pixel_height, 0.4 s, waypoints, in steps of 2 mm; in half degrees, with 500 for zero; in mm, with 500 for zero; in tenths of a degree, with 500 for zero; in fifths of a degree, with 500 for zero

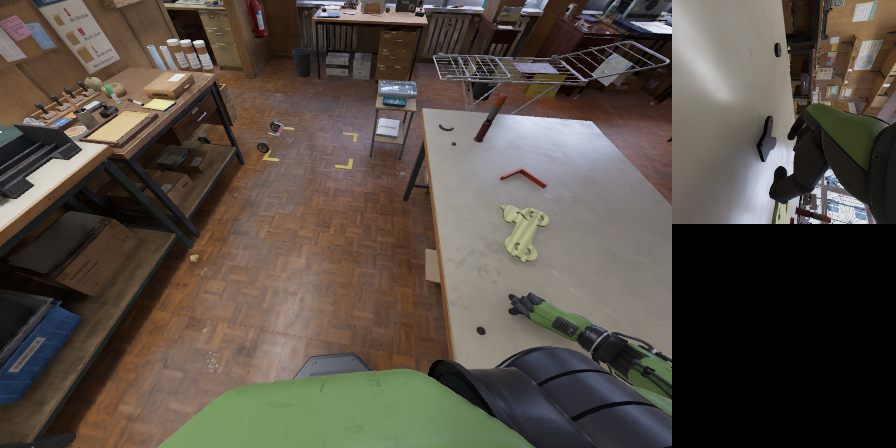R 577 678 207, 25 62 74, -94 -3 35, 29, tips 16 16 107, 16 78 107, 6 44 74, -10 41 66. Base. Head -5 54. Camera 1469, 0 81 59, 100 0 0

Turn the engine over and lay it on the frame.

R524303389500503499501t500500500i500500500m500500500r500500500 B500500500
